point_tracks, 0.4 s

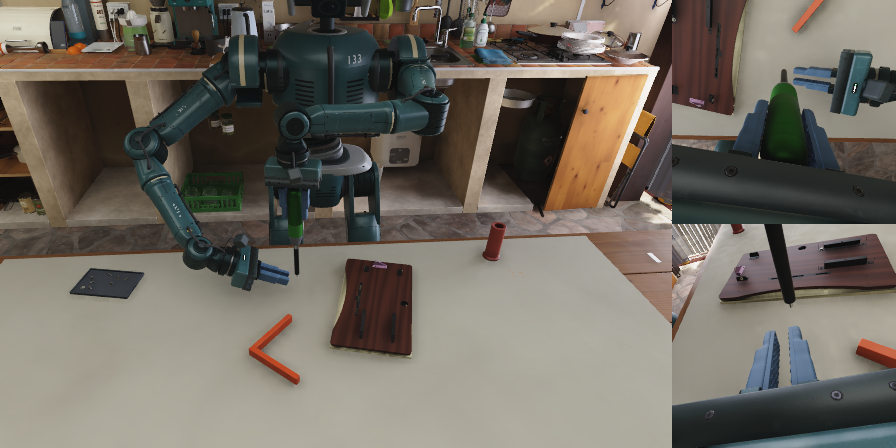R -127 130 1102, 90 30 30, 9 55 -83, 12. L -89 -25 988, -2 83 55, -99 -8 8, 33. Base. Camera 1543, 2 -83 -55
0: (234.5, 262.8, 1.066)
1: (282.6, 272.3, 1.115)
2: (282.5, 280.7, 1.089)
10: (292.1, 161.3, 0.922)
11: (282.0, 210.5, 0.990)
12: (305.8, 212.4, 0.986)
base: (0.000, 0.000, 0.000)

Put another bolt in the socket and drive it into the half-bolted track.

0: (245.9, 263.1, 1.059)
1: (292.3, 275.0, 1.113)
2: (292.5, 283.5, 1.086)
10: (332.7, 174.4, 0.885)
11: (327.0, 225.1, 0.953)
12: (336.5, 225.8, 0.951)
